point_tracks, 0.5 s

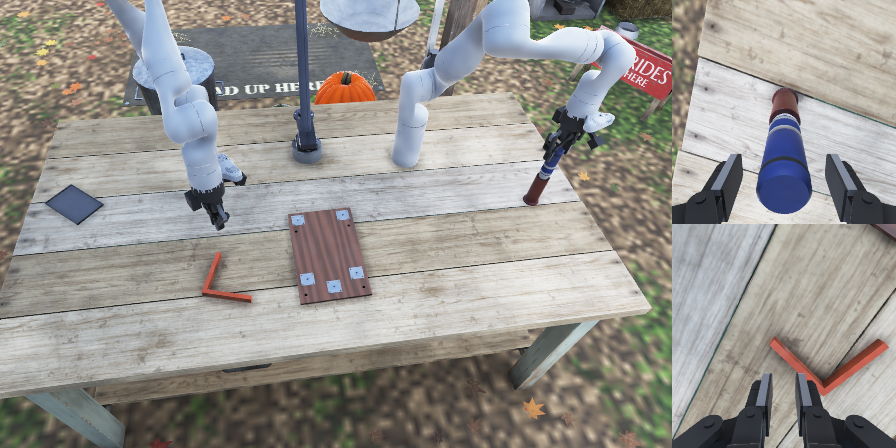R -302 -11 1166, -3 63 78, 62 62 -48, 18. L 632 -207 1314, -3 61 79, -88 36 -31, 62. Camera 1844, 3 -63 -78
0: (206.9, 185.8, 1.073)
1: (211.9, 214.0, 1.175)
2: (219.3, 223.2, 1.157)
10: (575.1, 116.9, 1.219)
11: (546.0, 154.9, 1.301)
12: (566.9, 145.8, 1.327)

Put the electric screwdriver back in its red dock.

10: (586.9, 94.6, 1.164)
11: (555.8, 135.8, 1.246)
12: (577.4, 126.7, 1.271)
